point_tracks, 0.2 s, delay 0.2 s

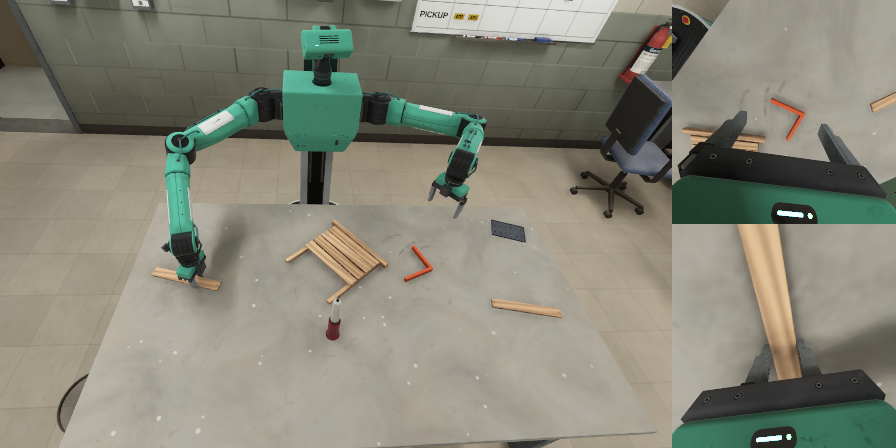R -510 206 1285, -8 68 73, 21 -71 67, 37. L 402 -66 1308, -8 69 72, 66 58 -48, 106. Base. Camera 1127, 8 -68 -73
0: (189.0, 259.6, 1.197)
1: (192.7, 285.6, 1.266)
2: (200.1, 272.9, 1.304)
10: (452.5, 180.5, 1.221)
11: (456.3, 214.8, 1.278)
12: (429.0, 196.2, 1.338)
base: (0.000, 0.000, 0.000)

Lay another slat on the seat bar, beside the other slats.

0: (187.6, 255.0, 1.177)
1: (192.1, 280.5, 1.249)
2: (198.4, 270.0, 1.281)
